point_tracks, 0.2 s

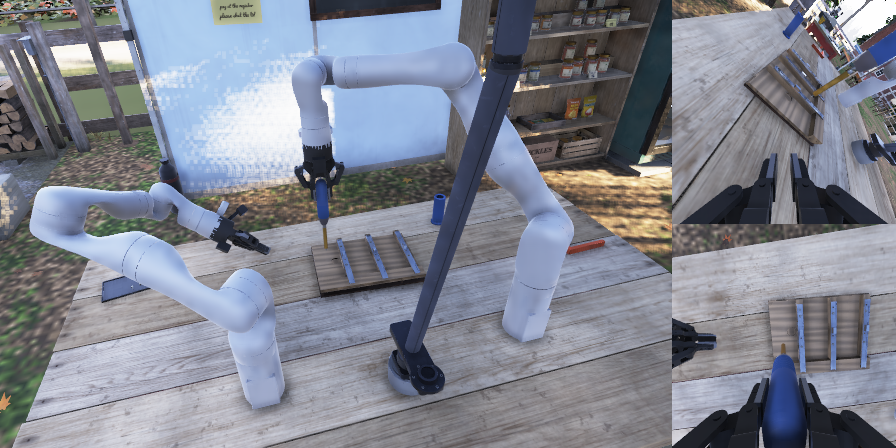R -40 -89 1123, 6 83 56, 99 -10 4, 32. L -223 72 1224, 86 43 27, 38 -19 -91, 14. Camera 1596, -5 -83 -56
0: (316.7, 149.4, 1.056)
1: (311.0, 191.2, 1.121)
2: (329.9, 189.3, 1.124)
10: (222.3, 230.0, 1.193)
11: (261.2, 246.5, 1.209)
12: (258.8, 248.1, 1.240)

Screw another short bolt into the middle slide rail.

0: (333.1, 150.6, 1.069)
1: (328.3, 191.7, 1.134)
2: (343.6, 190.2, 1.136)
10: (214.6, 227.5, 1.185)
11: (253.4, 244.9, 1.210)
12: (249.8, 248.4, 1.233)
